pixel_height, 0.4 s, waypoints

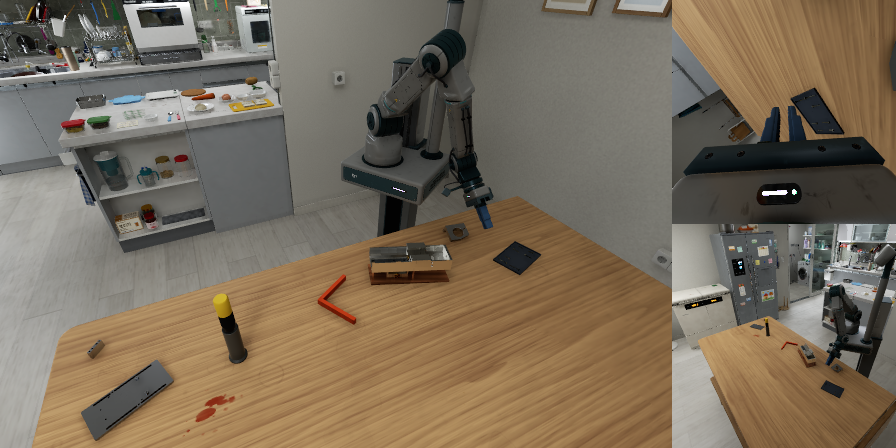R 480 673 908, 32 73 -61, 4 63 77, 11. Base. Camera 811, -1 59 81, 100 2 0

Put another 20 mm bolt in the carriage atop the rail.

R505222125512533450500 B500500500
